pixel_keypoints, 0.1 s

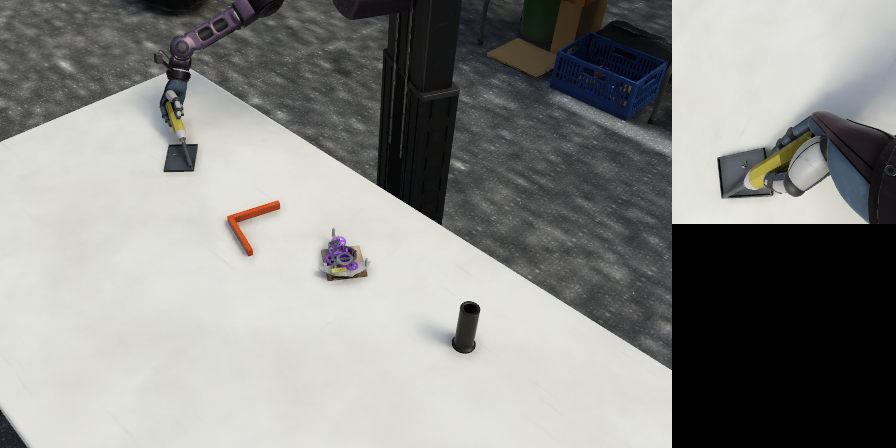R -438 -277 1988, 28 88 -39, -60 47 64, 21, tips 13 13 104, 20 45 105, 5 48 105, -9 36 47, -18 35 42. Base. Camera 1164, 1 -75 -66

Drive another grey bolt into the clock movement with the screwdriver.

R331294498341344501336352496t495511498i499496499m499491496r500500500l500499501 B500500500
